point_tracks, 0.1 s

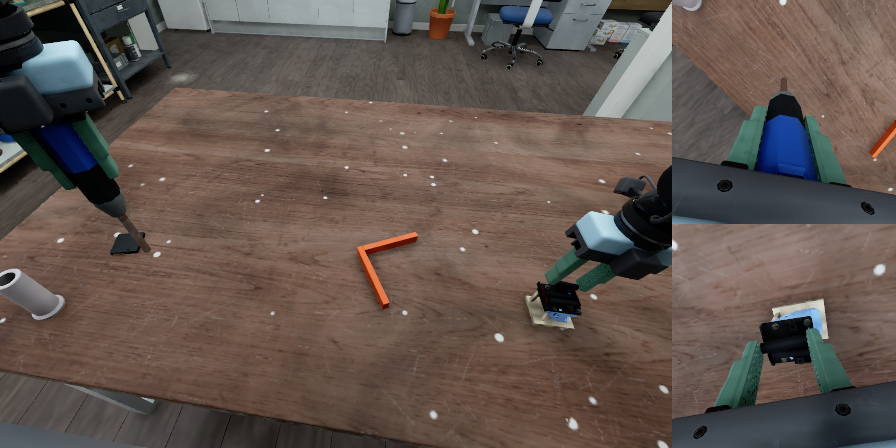R 371 88 478, -15 64 75, 98 21 2, 42. L -284 -61 345, 0 67 74, 88 -35 31, 33. Base. Head 8 48. Camera 1263, 0 -67 -74
0: (637.5, 230.9, 0.388)
1: (550.3, 274.2, 0.477)
2: (587.9, 282.3, 0.478)
10: (-0.3, 56.8, 0.255)
11: (112.0, 163.5, 0.353)
12: (59.5, 176.9, 0.336)
base: (0.000, 0.000, 0.000)
head: (0.138, 0.839)

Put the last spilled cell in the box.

0: (637.5, 230.8, 0.388)
1: (553.3, 274.7, 0.477)
2: (584.9, 281.5, 0.478)
10: (-1.3, 55.7, 0.254)
11: (95.8, 166.9, 0.347)
12: (75.8, 172.0, 0.341)
